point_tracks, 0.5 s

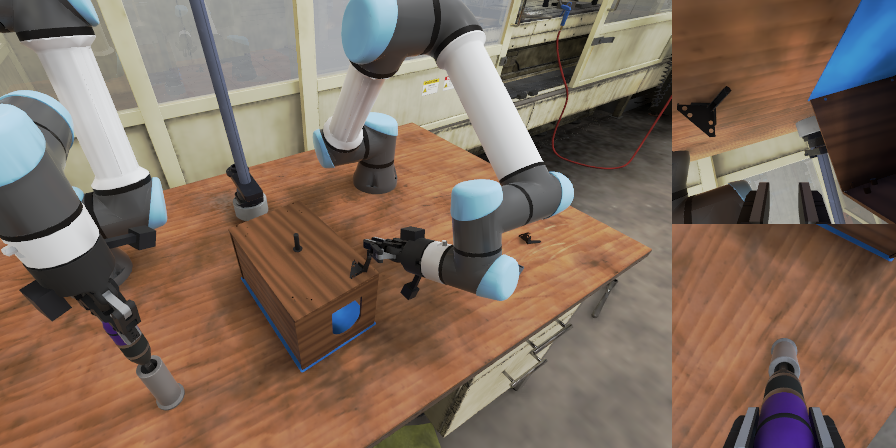R -306 139 476, 2 77 64, 86 31 -40, 34. L 91 46 768, -63 -15 76, -77 15 -62, 20. Camera 1394, -2 -77 -64
0: (74.0, 262.6, 0.400)
1: (105.9, 314.2, 0.487)
2: (129.2, 330.4, 0.465)
10: (418.8, 255.4, 0.677)
11: (369.0, 245.0, 0.755)
12: (381.4, 241.7, 0.780)

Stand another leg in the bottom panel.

0: (73.5, 261.8, 0.399)
1: (107.6, 315.1, 0.484)
2: (126.7, 328.4, 0.467)
10: (395.8, 243.8, 0.699)
11: (361.0, 241.9, 0.803)
12: (375.8, 241.1, 0.818)
